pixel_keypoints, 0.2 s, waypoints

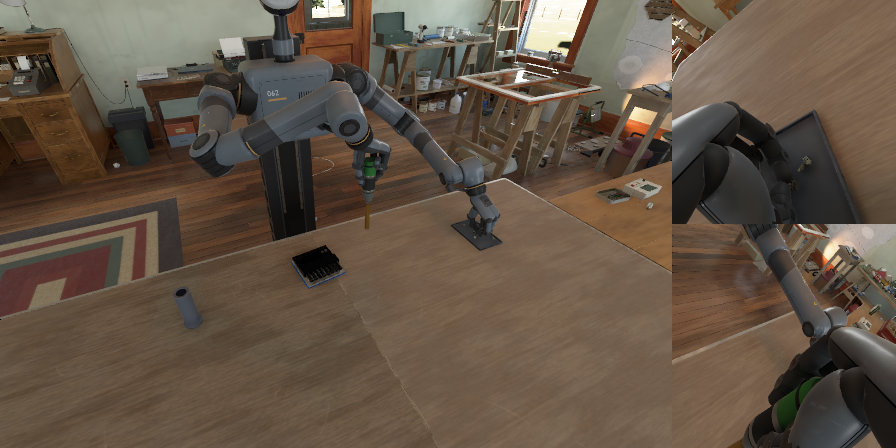R 87 -126 867, 2 78 62, 71 -45 54, 26, tips 16 18 123, 25 59 125, 6 62 124, -14 42 56. L 487 31 1129, 1 80 60, -54 -50 68, 0, tips 17 -39 107, 24 -51 109, 6 -44 69, -13 -41 60. Base. Camera 722, -2 -80 -60

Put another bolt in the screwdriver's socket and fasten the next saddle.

R534362500528430504535424495t502529492i500489496m500482491r500500500 L650463493638506493643510493t501499500i500503498m500500500r500500500 B500500500
